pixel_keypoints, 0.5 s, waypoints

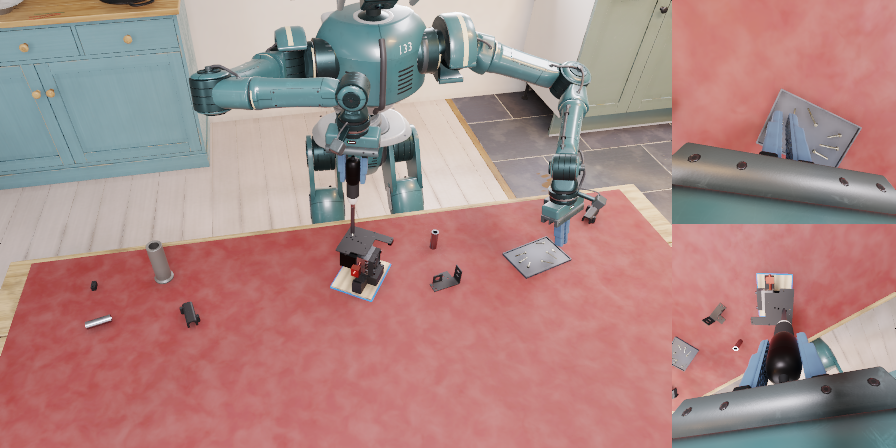R 38 -105 1193, 2 73 68, -98 -10 14, 34. L 579 41 1388, 17 84 51, -79 43 -45, 7. Base. Camera 1029, -1 -74 -68

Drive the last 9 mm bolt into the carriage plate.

R516363504520432506511431502 L723467506717532504725523507 B500500500
